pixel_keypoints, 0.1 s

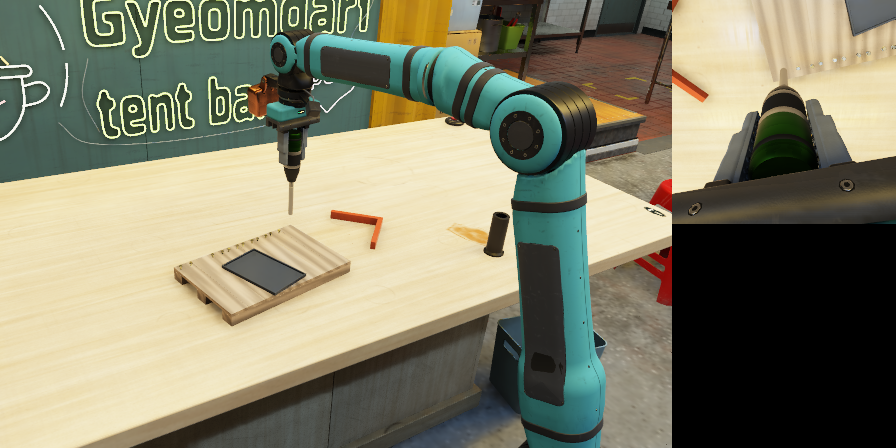R -95 -147 1339, -7 88 48, -72 28 -63, 38. Base. Camera 725, 7 -88 -47

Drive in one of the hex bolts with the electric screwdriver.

R445332505451407501436414509 B500500500
